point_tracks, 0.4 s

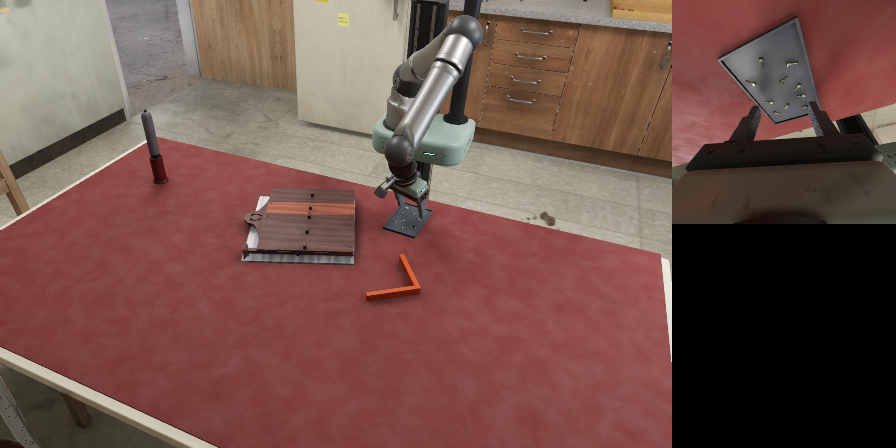R 216 -47 1468, 25 62 75, -68 -43 59, 69. Base. Camera 1616, 0 -81 -58
0: (404.5, 177.9, 1.378)
1: (423.0, 213.2, 1.442)
2: (399.0, 200.3, 1.494)
base: (0.000, 0.000, 0.000)

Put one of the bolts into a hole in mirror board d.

0: (395.9, 181.6, 1.383)
1: (419.3, 211.1, 1.447)
2: (404.2, 199.8, 1.493)
